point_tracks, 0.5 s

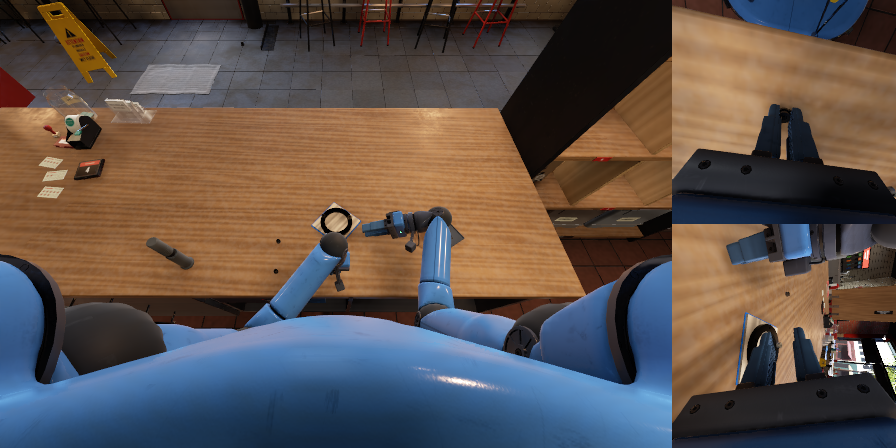R 105 21 811, -93 17 32, -36 -43 -82, 25. L -5 163 850, 0 47 88, -100 0 0, 13. Base. Head 0 62. Camera 846, 0 -47 -88
0: (402.9, 223.3, 0.772)
1: (368.0, 232.1, 0.829)
2: (364.5, 226.5, 0.792)
10: (333.4, 257.9, 0.744)
11: (328.9, 269.6, 0.850)
12: (338.4, 269.6, 0.850)
base: (0.000, 0.000, 0.000)
head: (0.001, 1.083)

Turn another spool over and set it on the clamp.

0: (410.6, 238.4, 0.773)
1: (372.1, 241.6, 0.796)
2: (373.7, 235.8, 0.756)
10: (333.3, 257.9, 0.744)
11: (329.5, 269.5, 0.850)
12: (337.8, 269.5, 0.850)
head: (0.002, 1.085)
